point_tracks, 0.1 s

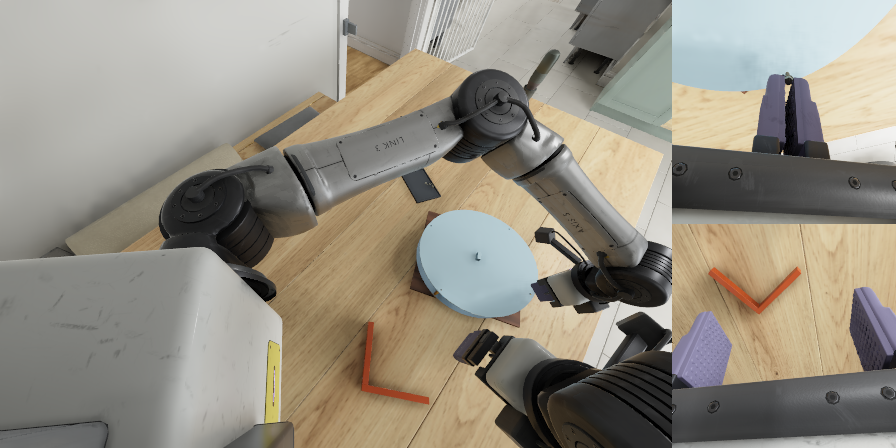R 199 184 298, 12 38 92, 70 62 -35, 94. L 434 139 537, -4 39 92, 95 -26 15, 5. Base. Camera 624, 0 -50 -87
0: (586.8, 412.9, 0.188)
1: (463.5, 343.7, 0.318)
2: (556.4, 426.5, 0.278)
10: (600.1, 278.7, 0.426)
11: (548.0, 287.8, 0.538)
12: (538.2, 291.3, 0.535)
base: (0.000, 0.000, 0.000)

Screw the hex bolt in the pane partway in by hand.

0: (587.0, 413.8, 0.188)
1: (463.5, 344.2, 0.318)
2: (556.5, 427.2, 0.277)
10: (600.7, 287.5, 0.428)
11: (547.8, 295.1, 0.540)
12: (539.8, 297.9, 0.537)
